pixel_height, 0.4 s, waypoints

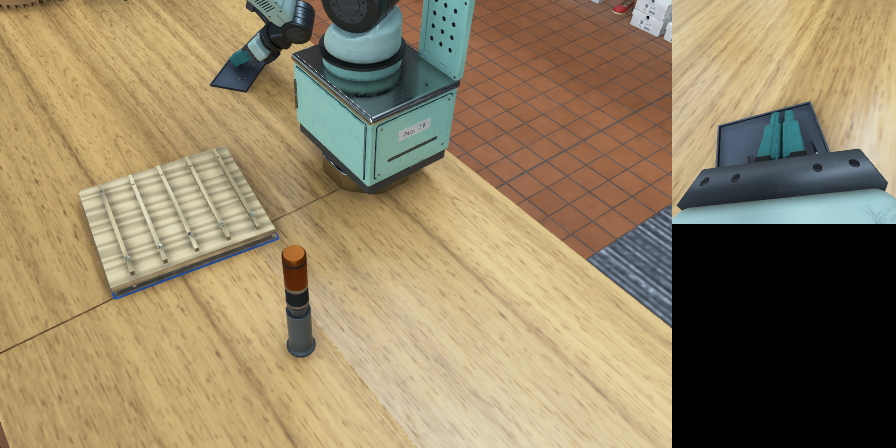R -253 890 1415, -73 62 31, 39 0 92, 6. Camera 912, 0 73 69, 100 1 0

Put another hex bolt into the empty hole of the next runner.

R229054054481511502494
